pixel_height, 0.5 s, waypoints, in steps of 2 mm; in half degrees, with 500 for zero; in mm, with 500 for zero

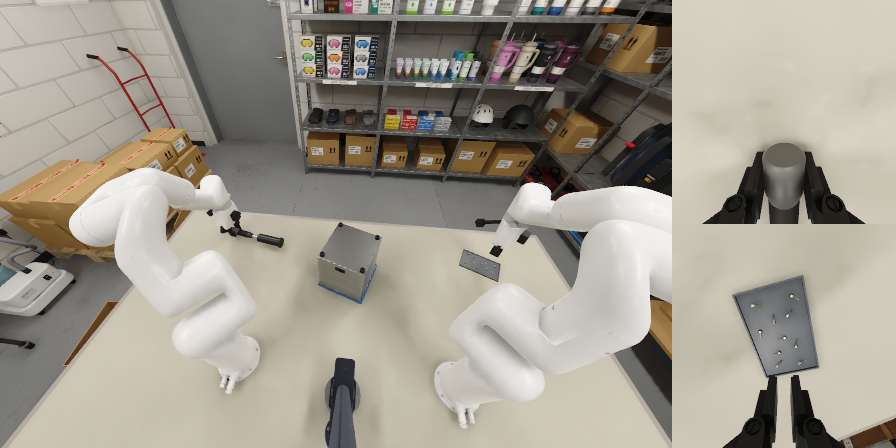R 617 692 515, 6 100 -7, 72 1 69, 12. L -473 779 696, 1 100 -1, 31 1 95, 34. Camera 1568, 0 73 68, 100 0 0

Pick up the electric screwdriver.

R496249438500499500500 L231228395500500499486
